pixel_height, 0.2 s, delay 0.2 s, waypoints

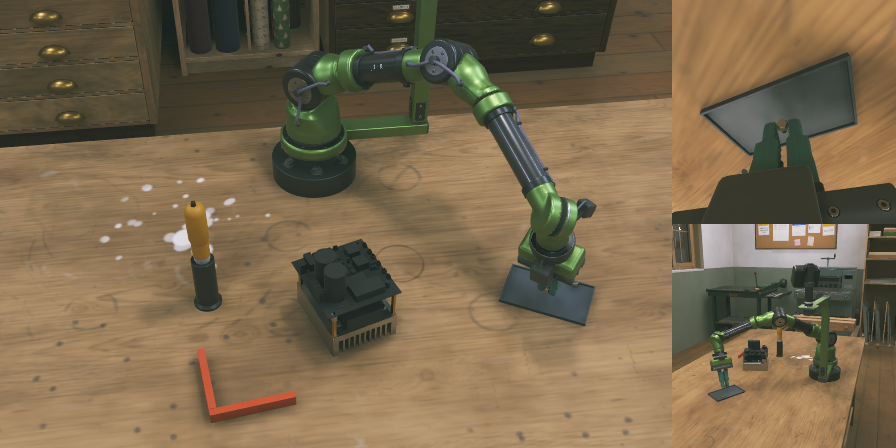R 364 1028 1018, 18 94 29, -82 -2 57, 11. Camera 1070, 0 66 75, 100 0 0

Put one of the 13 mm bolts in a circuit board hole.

R547287032500502500489
